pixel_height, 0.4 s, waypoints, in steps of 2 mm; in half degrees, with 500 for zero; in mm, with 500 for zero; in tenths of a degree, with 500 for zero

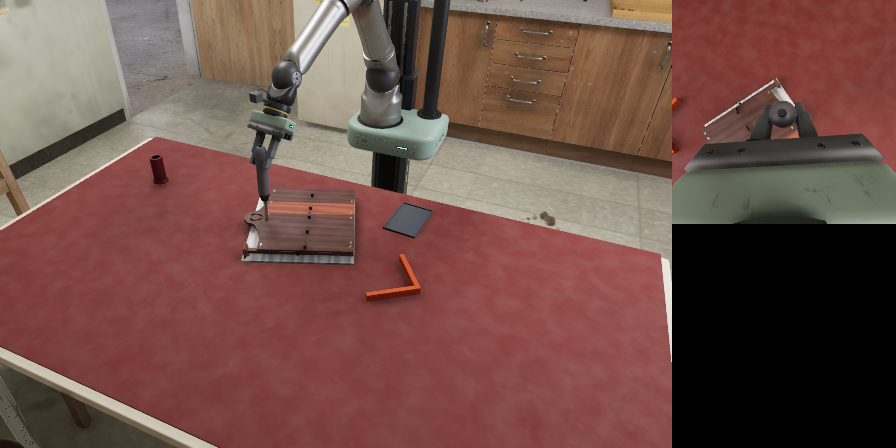R -190 637 1160, -30 81 -50, -85 0 52, 31. Base. Camera 1616, 0 58 81, 100 0 0

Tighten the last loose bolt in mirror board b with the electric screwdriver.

R260162487500500500469 B500500500
